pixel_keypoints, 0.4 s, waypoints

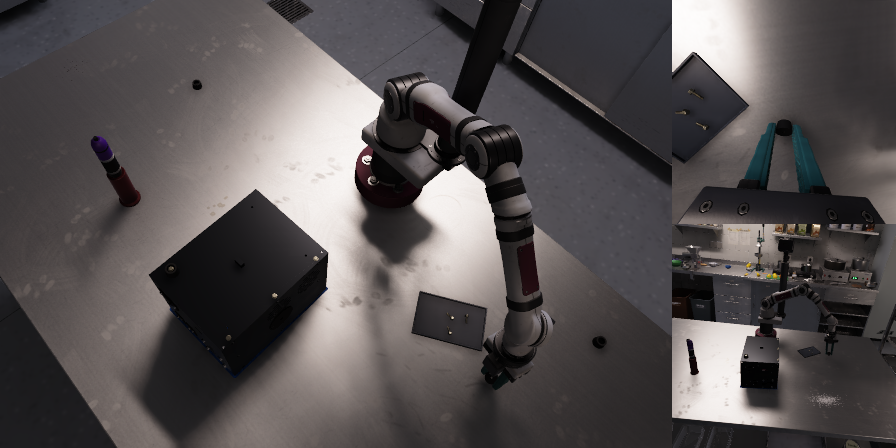R 306 298 1041, 1 56 83, 50 71 -49, 23. Camera 1078, 4 -48 -88

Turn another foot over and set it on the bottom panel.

R621700505634707499638721509
